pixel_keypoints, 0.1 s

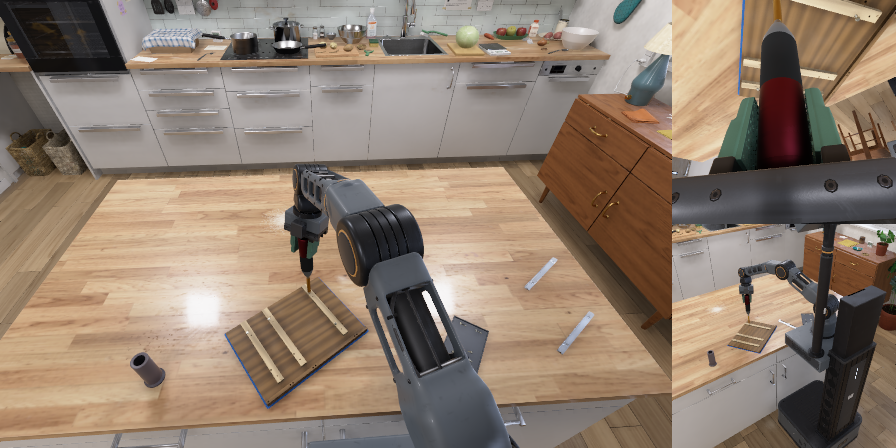R -80 62 833, -12 87 49, 89 31 -33, 35. Base. Camera 829, 0 -73 -68

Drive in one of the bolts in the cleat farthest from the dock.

R471472498461530497476539500 B500500500
